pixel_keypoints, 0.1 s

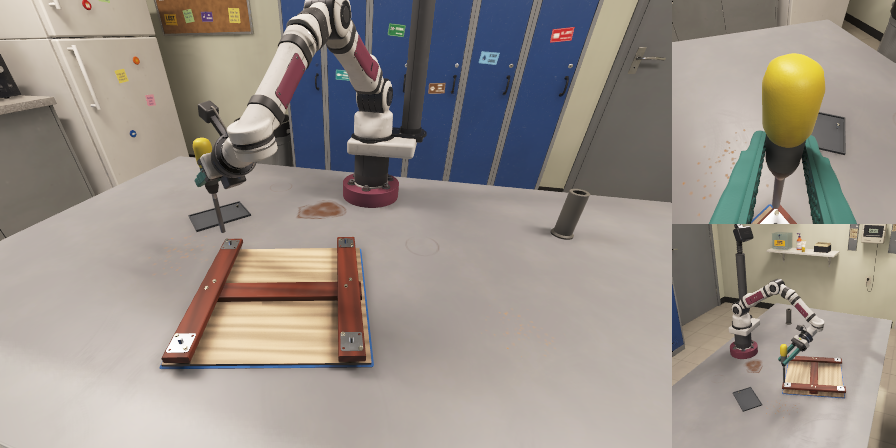R -258 -93 637, -58 11 81, 73 -37 58, 29. Camera 434, -2 -85 -52

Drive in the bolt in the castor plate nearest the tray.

R391409503369434516378430489
